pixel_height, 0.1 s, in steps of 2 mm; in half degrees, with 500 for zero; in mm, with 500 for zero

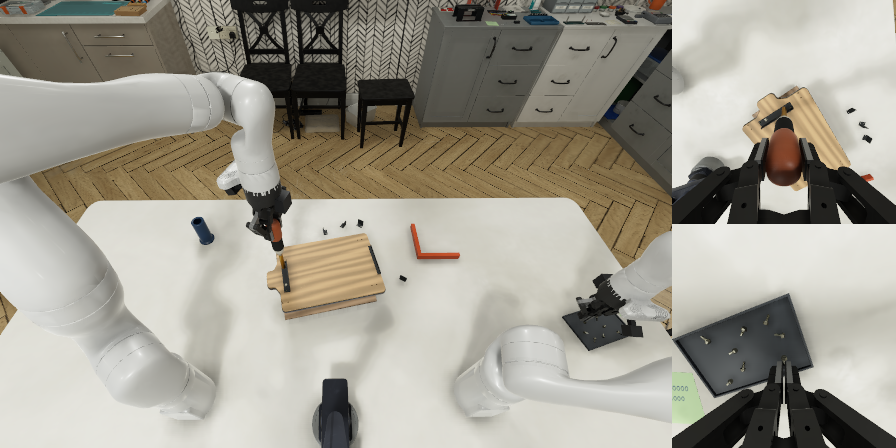R 666 775 326, 0 100 0, -100 0 7, 2. L -148 554 446, 0 100 0, 36 0 93, 34. Camera 1581, 0 77 63, 100 0 0

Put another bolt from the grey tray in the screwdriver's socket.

R587313403500500500498 L272226512500500500466
